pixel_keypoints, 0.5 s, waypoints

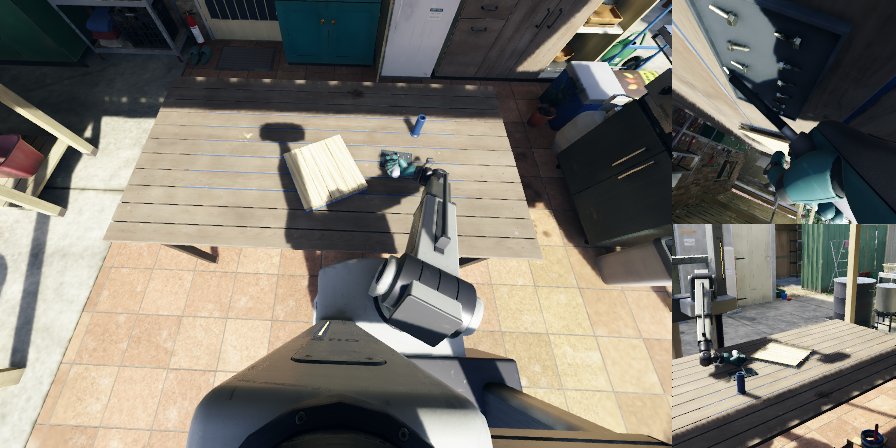R 221 -293 968, -72 -63 -30, -57 28 77, 0, tips 36 63 103, 19 32 73, 5 29 74, -8 26 69, -20 27 71. Base. Camera 884, 0 -36 -93

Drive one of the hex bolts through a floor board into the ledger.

R566427491550397490547401490t499501499i501498496m500500500r499504485l503499476 B500500500
